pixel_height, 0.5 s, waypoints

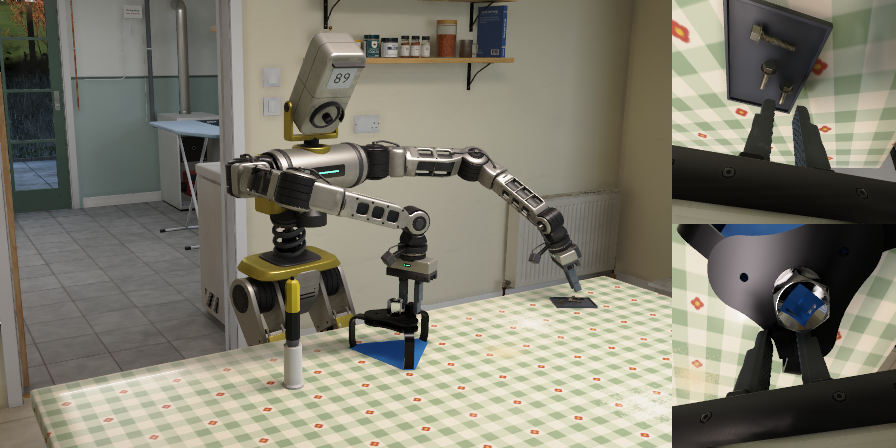R 179 595 1712, -1 100 0, -84 -1 54, 24. L 685 656 2073, 42 91 2, -5 0 100, 19. Base. Camera 703, 0 23 97, 100 0 0

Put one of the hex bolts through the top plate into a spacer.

R409305108500500500500 L574293022 B500500500
